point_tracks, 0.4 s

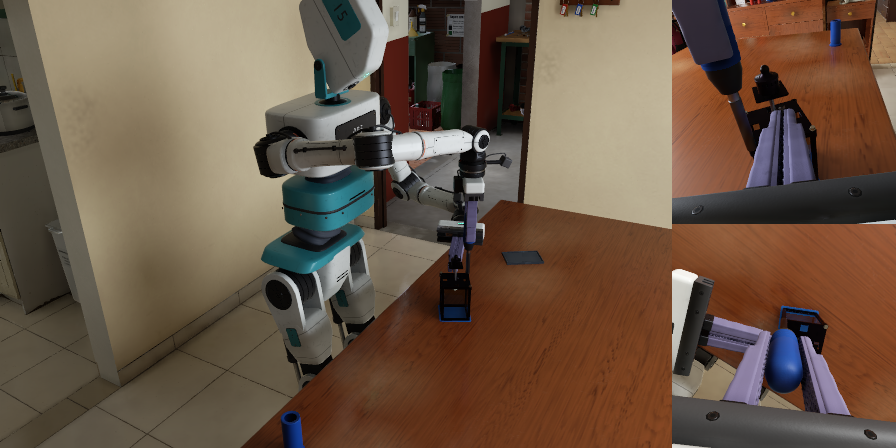R 352 26 1642, 5 91 41, -9 41 -91, 31. L 316 115 1687, -29 64 -71, -95 -8 31, 2. Base. Camera 1700, -5 -91 -41
0: (470.4, 190.3, 1.593)
1: (467.7, 228.7, 1.665)
2: (469.7, 237.0, 1.618)
10: (458.5, 236.4, 1.772)
11: (447.9, 265.0, 1.690)
12: (456.0, 265.8, 1.683)
base: (0.000, 0.000, 0.000)

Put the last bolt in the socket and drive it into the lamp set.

0: (470.3, 190.3, 1.593)
1: (467.9, 229.5, 1.660)
2: (469.5, 236.2, 1.623)
10: (458.7, 237.6, 1.774)
11: (448.2, 266.3, 1.692)
12: (456.1, 267.2, 1.685)
